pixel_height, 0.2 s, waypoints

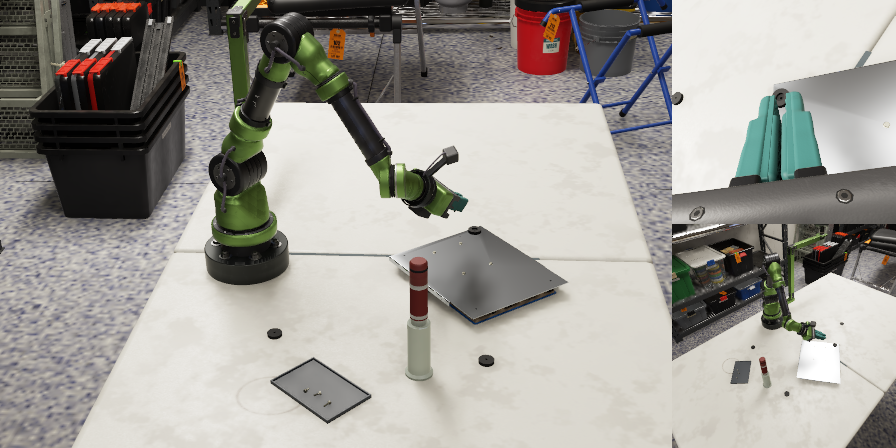R 200 879 1723, 60 52 61, 59 22 -77, 6. Camera 1019, -2 47 88, 100 4 0

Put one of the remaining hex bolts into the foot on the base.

R463201126503493487499
